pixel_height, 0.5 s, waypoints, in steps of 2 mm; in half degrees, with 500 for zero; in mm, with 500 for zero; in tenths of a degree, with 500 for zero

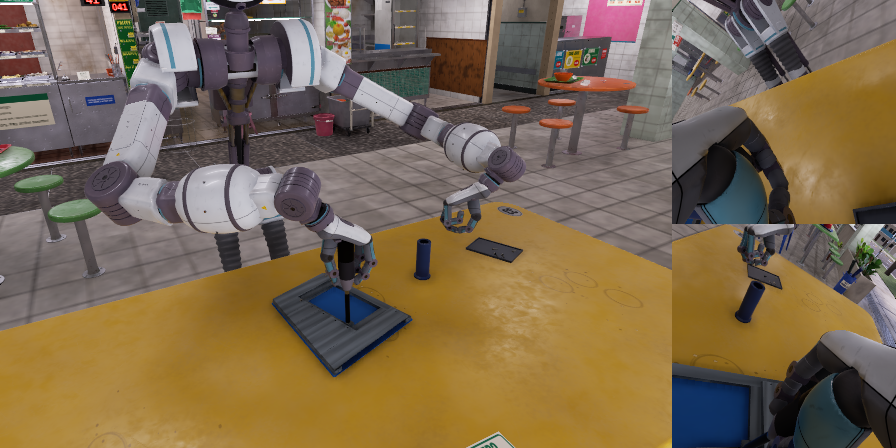R 11 547 911, -3 100 0, 94 3 34, 23, tips 20 31 152, 34 72 154, 9 77 154. L 357 627 1277, -9 96 -27, 95 0 -32, 0, tips 24 -50 132, 28 -66 135, 9 -55 81. Base. Camera 1458, -1 42 91, 100 3 0

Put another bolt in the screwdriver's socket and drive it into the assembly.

R346274456500500500485t504530491i497485495m499483492 L422232424470500511500t500498499i500502499m500500499 B500500500
